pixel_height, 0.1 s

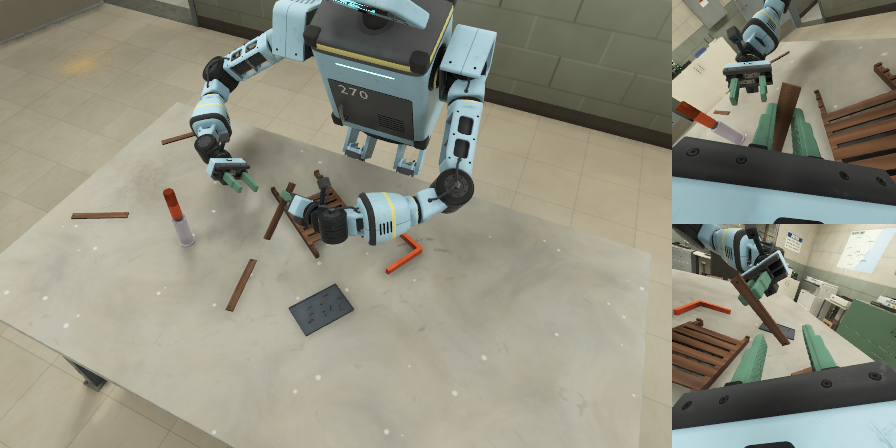R -252 952 941, 64 0 -77, -67 -50 -55, 46. L -129 941 896, -59 30 75, 69 67 27, 20. Base. Camera 1118, 0 76 65, 100 0 0

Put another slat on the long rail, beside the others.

R244185165500500500500 L302200157468511500480 B500500500
